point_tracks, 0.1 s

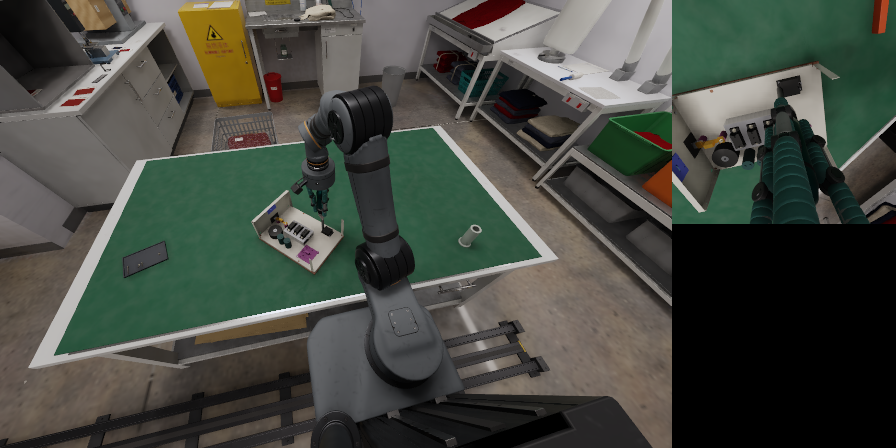R -52 -55 818, 0 61 79, 100 4 -4, 30. Base. Camera 772, 0 -60 -80
0: (318.7, 183.3, 0.722)
1: (314.0, 207.6, 0.819)
2: (327.5, 208.1, 0.817)
base: (0.000, 0.000, 0.000)

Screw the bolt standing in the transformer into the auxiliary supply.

0: (319.1, 182.8, 0.722)
1: (318.2, 207.4, 0.818)
2: (323.8, 207.6, 0.817)
